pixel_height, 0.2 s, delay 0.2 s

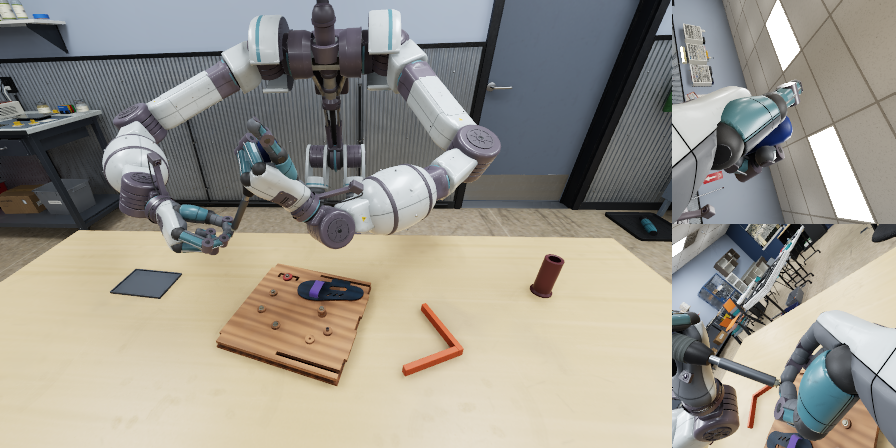R -220 329 511, 96 25 9, 6 12 -99, 0, tips 24 50 133, 27 68 135, 9 55 79. L -167 124 541, -47 -73 50, 49 26 83, 0, tips 87 -117 98, 31 -42 88, 7 -42 72. Base. Camera 550, -2 52 85, 100 3 0

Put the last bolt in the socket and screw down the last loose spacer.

R235232224t503512495i504485489m500500501 L243126426500500500500t497498501i500500493m500496498 B500500500
